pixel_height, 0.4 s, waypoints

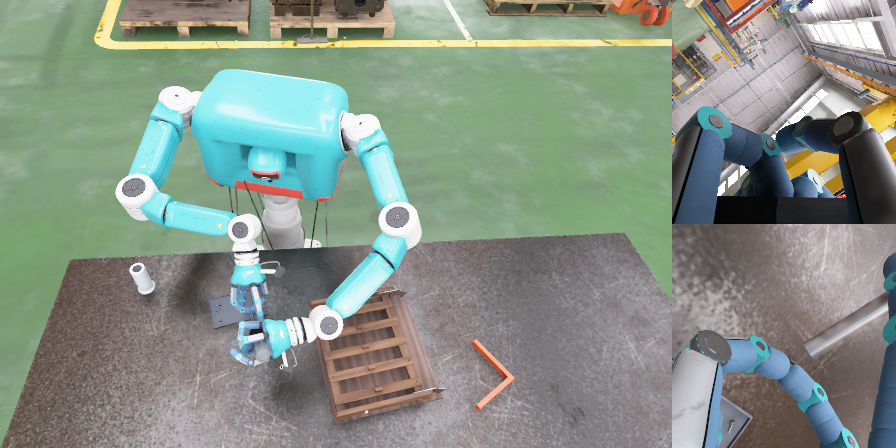R -172 992 552, 8 73 -68, -89 -26 -38, 0, tips 0 -5 111, 77 0 122, 0 5 111, -75 0 122. L -185 900 407, -94 1 -33, 33 20 -92, 0, tips 0 3 115, 6 0 79, 0 -11 78, -7 0 78. Base. Camera 1105, 3 76 65, 100 -4 0

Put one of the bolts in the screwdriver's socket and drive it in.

R249311116500500500500t500510491i500500500m500483485r499500500 L230349205500500499503t500500500i496500440m500489439r486500438 B500500500
